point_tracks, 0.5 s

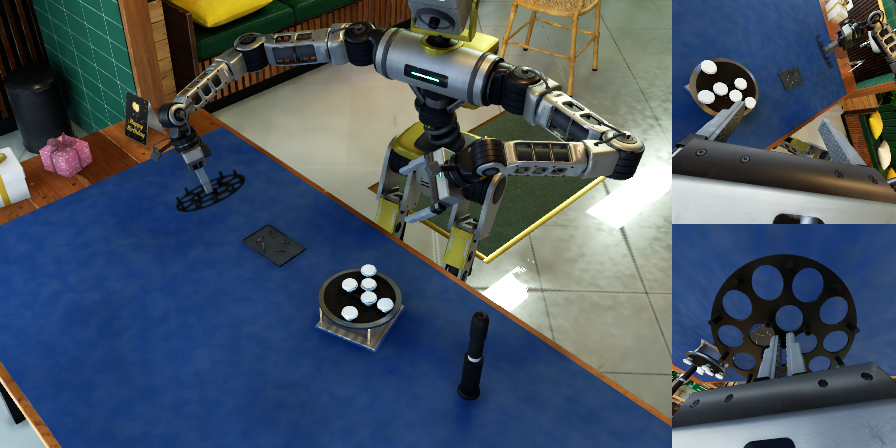R -334 -95 1928, 35 85 40, -32 -30 90, 9. L 156 -64 1586, -68 32 66, -7 -92 38, 104. Base. Camera 1280, -1 -77 -64
0: (187.2, 145.6, 1.879)
1: (207.9, 187.9, 1.915)
2: (206.1, 185.1, 1.941)
10: (452.0, 172.7, 1.507)
11: (405.0, 167.5, 1.610)
12: (411.0, 219.8, 1.562)
base: (0.000, 0.000, 0.000)

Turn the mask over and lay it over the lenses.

0: (207.9, 143.0, 1.826)
1: (237.3, 182.2, 1.832)
2: (238.9, 180.9, 1.851)
10: (428.5, 175.8, 1.533)
11: (382.6, 145.1, 1.603)
12: (378.7, 202.1, 1.609)
